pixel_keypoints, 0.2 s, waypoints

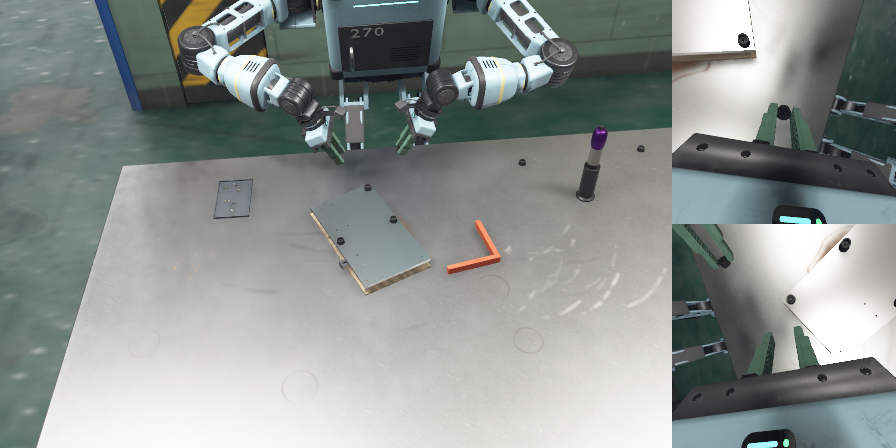R 8 -179 1800, 49 60 62, -9 75 -65, 28. L 178 -208 1873, -42 64 64, -12 -74 66, 19. Base. Camera 1287, -8 -70 -71

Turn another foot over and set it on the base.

R478355507514382497513401497 L600341493565376484567387487 B500500500
